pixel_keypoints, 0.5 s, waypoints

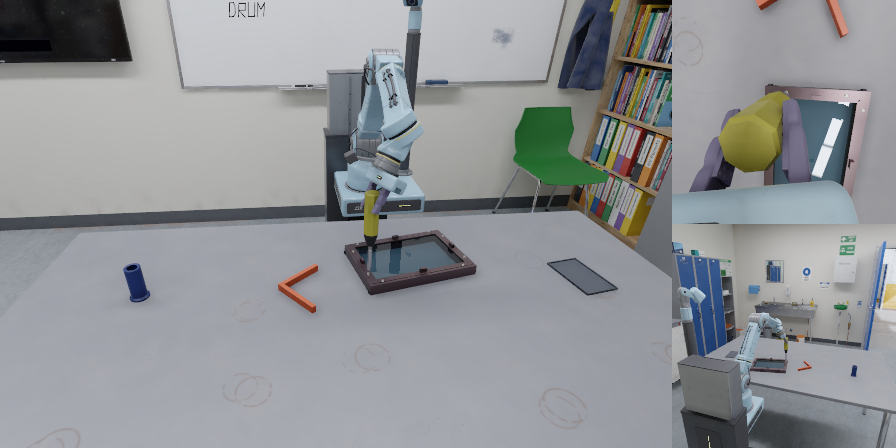R 75 -50 981, -42 89 17, -51 -39 77, 34. Base. Camera 1414, 0 -88 -48

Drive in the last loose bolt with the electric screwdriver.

R550403503534476506523466499
